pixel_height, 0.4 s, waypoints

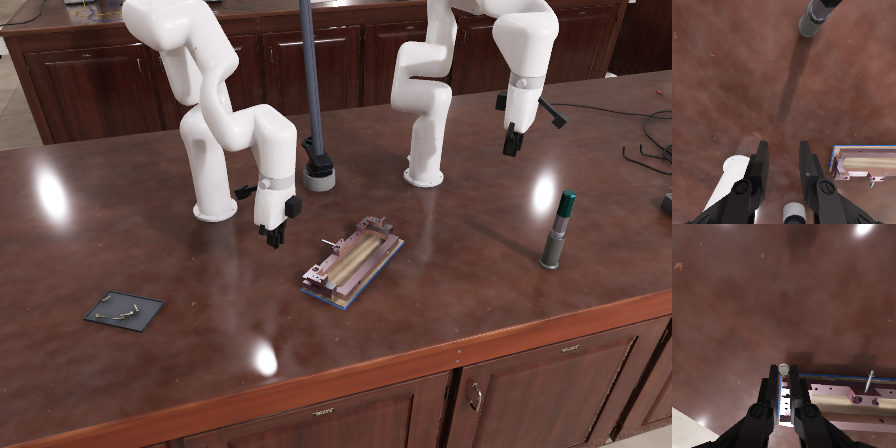R -142 705 951, -9 99 4, 49 1 87, 11. L 431 569 1142, 0 100 0, -55 0 -84, 30. Camera 839, 0 58 82, 100 0 0

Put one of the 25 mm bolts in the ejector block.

R317226133519544523490
